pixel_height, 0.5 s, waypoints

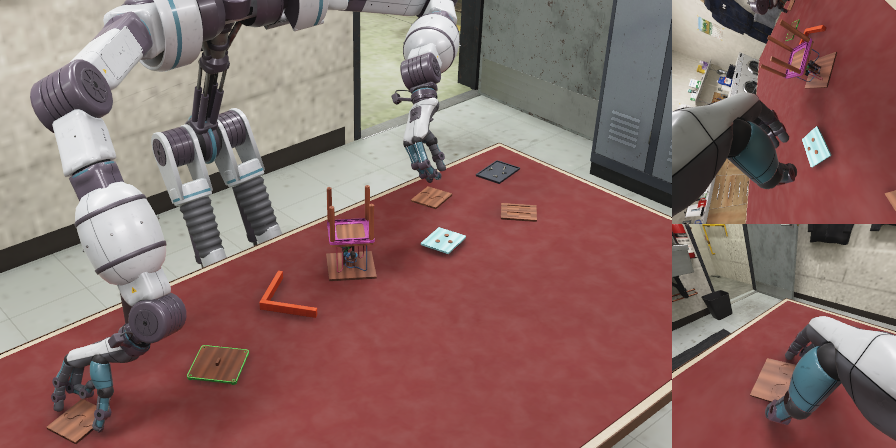R -511 1156 1257, -25 87 -43, -85 1 53, 57, tips 22 5 153, 22 110 155, 8 55 93. L 228 1012 1952, 45 86 -25, 46 2 89, 40, tips 21 -28 153, 30 -89 154, 6 -88 155. Base. Camera 1180, -1 51 86, 100 2 0

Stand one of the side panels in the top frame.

R078412020500500500499t500502500i500498500m500500500 L434168168500500500501t500500500i500500500m500500500 B500500500
